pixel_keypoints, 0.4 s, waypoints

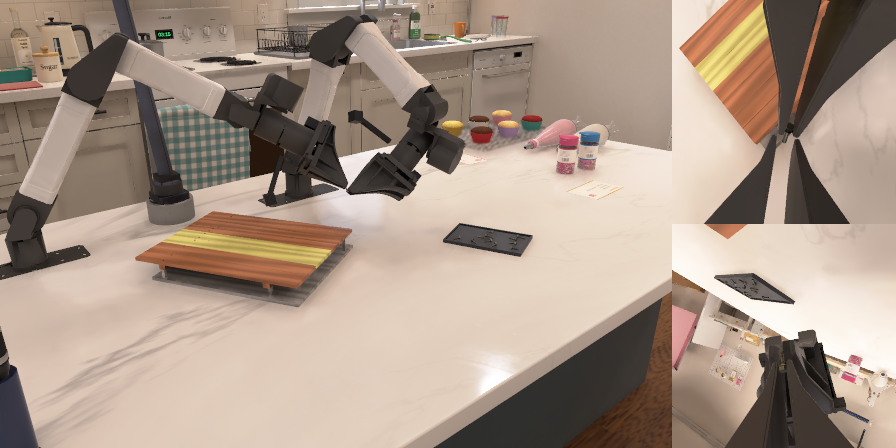R 10 -79 1117, 90 41 16, -27 20 94, 6. L 33 -70 1122, -58 74 -33, -27 20 94, 12. Camera 1209, -3 -93 -37

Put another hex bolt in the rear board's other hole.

R427390501479441513476442508 L563377494531451505534443500
